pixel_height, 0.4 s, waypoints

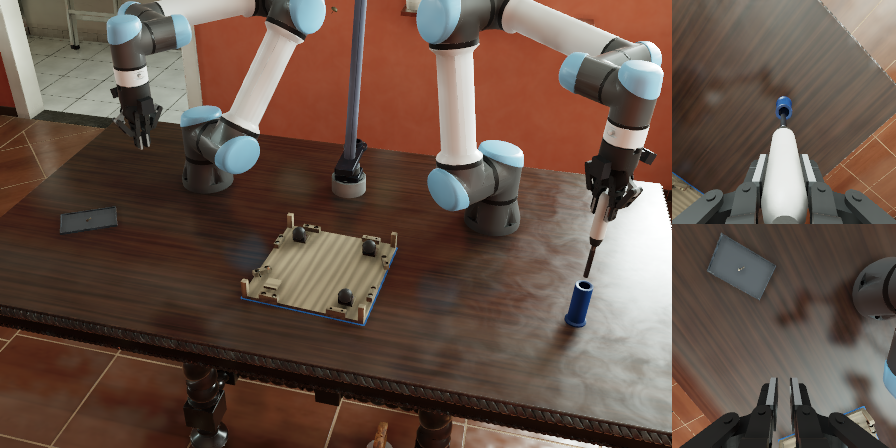R -477 799 1555, 0 100 0, 70 0 71, 11. L 549 765 1197, -2 100 -1, 45 0 -89, 29. Camera 1075, 0 56 83, 100 -1 0

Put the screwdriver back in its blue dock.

R141137276 L603210300500500500490
